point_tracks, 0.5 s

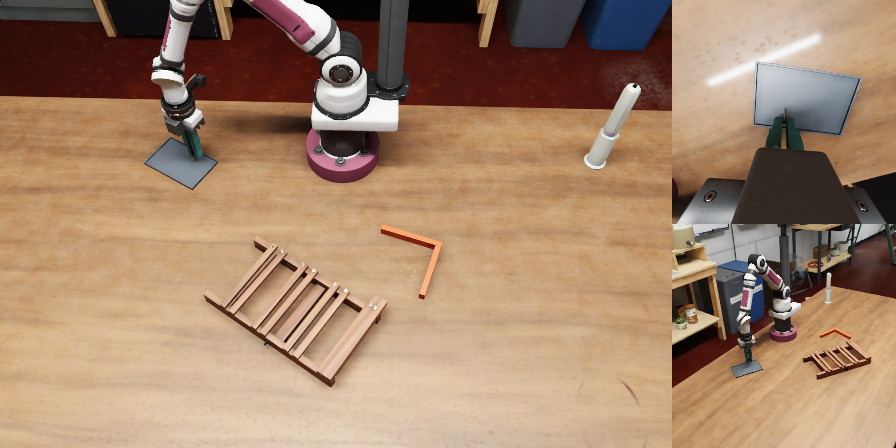R -328 -169 1384, 2 55 84, -87 -40 29, 6. Camera 1084, -3 -55 -84
0: (182.1, 114.6, 1.283)
1: (198.9, 152.7, 1.380)
2: (190.0, 148.5, 1.387)

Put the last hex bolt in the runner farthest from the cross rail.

0: (146.4, 121.9, 1.243)
1: (166.9, 159.3, 1.342)
2: (157.3, 157.6, 1.345)
